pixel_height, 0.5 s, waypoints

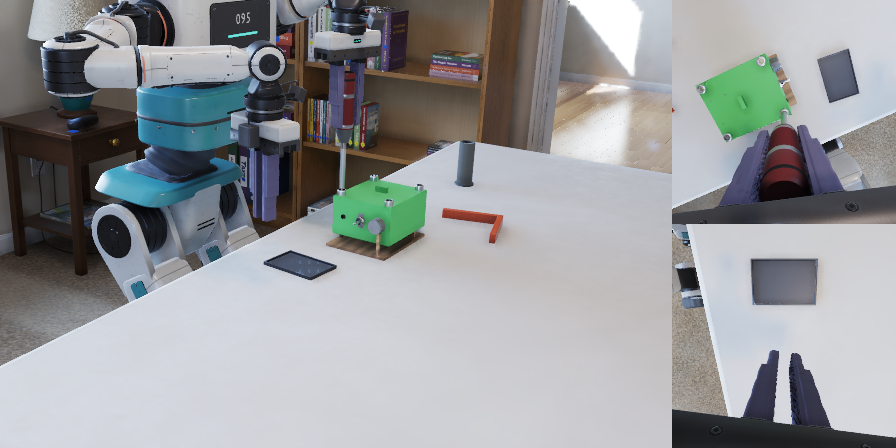R -108 482 1403, 0 100 0, 70 0 -72, 14. L 30 362 1611, 0 100 0, -74 0 -67, 34. Camera 615, 1 34 94, 100 -3 0

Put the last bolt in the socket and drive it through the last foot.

R263210134 L345120250500500500466
